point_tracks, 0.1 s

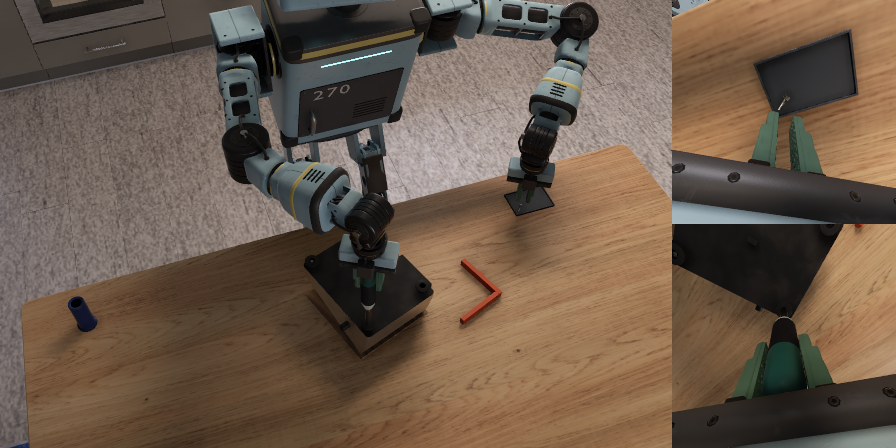R 67 119 1488, 3 62 78, 98 15 -16, 33. L 496 -72 1926, 2 62 79, 97 18 -16, 14. Base. Camera 2300, -2 -62 -79
0: (368.1, 246.2, 1.394)
1: (355.0, 279.2, 1.492)
2: (380.3, 283.4, 1.484)
10: (531.5, 165.0, 1.831)
11: (529.4, 197.0, 1.923)
12: (516.3, 194.8, 1.928)
base: (0.000, 0.000, 0.000)

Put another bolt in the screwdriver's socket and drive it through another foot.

0: (367.9, 247.6, 1.397)
1: (362.8, 281.6, 1.492)
2: (372.4, 283.2, 1.489)
10: (531.5, 165.2, 1.831)
11: (529.3, 197.1, 1.923)
12: (516.3, 194.9, 1.928)
